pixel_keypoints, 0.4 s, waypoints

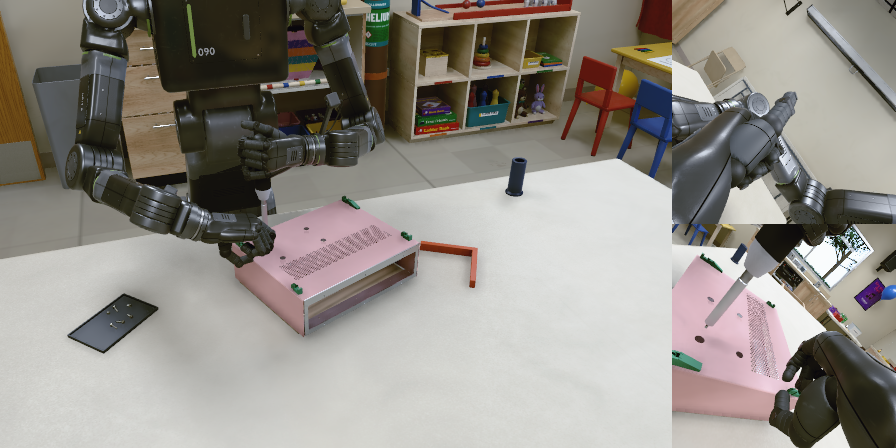R -146 69 1141, 37 77 53, 88 -47 7, 3, tips 17 34 106, 18 60 108, 7 44 74, -10 40 66, -21 39 60. L -198 -162 1156, -97 -20 14, 21 -42 88, 0, tips 66 -95 80, 22 -44 79, 5 -37 73, -11 -35 71, -29 -49 78. Base. Camera 792, 0 -85 -52

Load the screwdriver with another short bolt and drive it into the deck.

R394479500416558499430547500t500500500i500500499m500499500r500500500l500500500 L455399510398381510395385510t498499501i499499497m500499496r500500497l500500499 B500500500
